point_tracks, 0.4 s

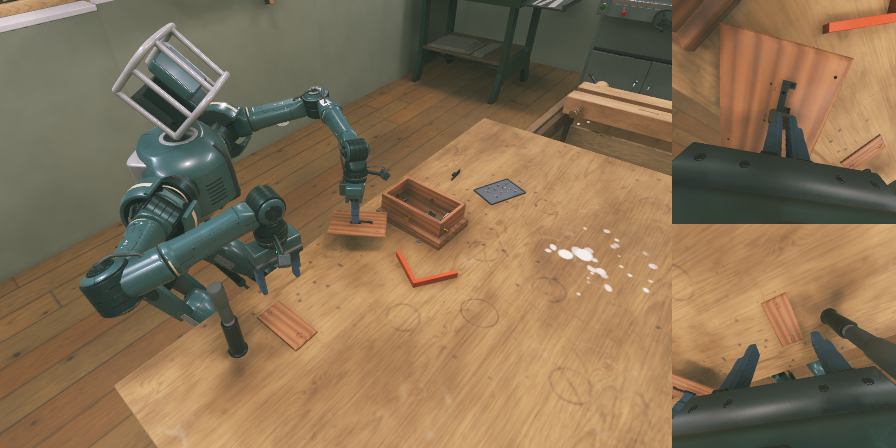R -124 123 953, 5 77 64, -80 41 -43, 73. L 58 -18 1279, 2 89 46, -14 46 -88, 7. Base. Camera 905, -5 -76 -65
0: (271.3, 238.3, 0.876)
1: (296.6, 269.0, 0.973)
2: (260.7, 288.5, 0.933)
10: (354.5, 179.3, 1.223)
11: (354.0, 218.9, 1.267)
12: (354.9, 214.9, 1.290)
base: (0.000, 0.000, 0.000)

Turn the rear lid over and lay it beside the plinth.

0: (271.3, 238.5, 0.876)
1: (296.6, 269.0, 0.973)
2: (260.7, 288.6, 0.933)
10: (355.8, 188.6, 1.214)
11: (353.6, 224.3, 1.279)
12: (357.3, 221.0, 1.293)
